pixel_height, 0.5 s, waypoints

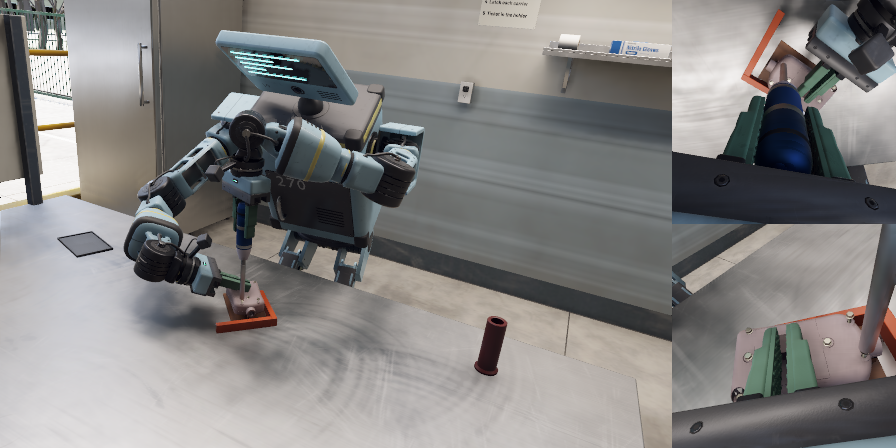R -162 551 1021, 87 37 33, 35 -1 -94, 7. L -157 386 961, -1 100 -1, -66 0 75, 33. Base. Camera 603, 3 35 94, 100 -10 0

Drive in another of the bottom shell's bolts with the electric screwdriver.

R243285049500500501493 L243230212500500500467 B500500500
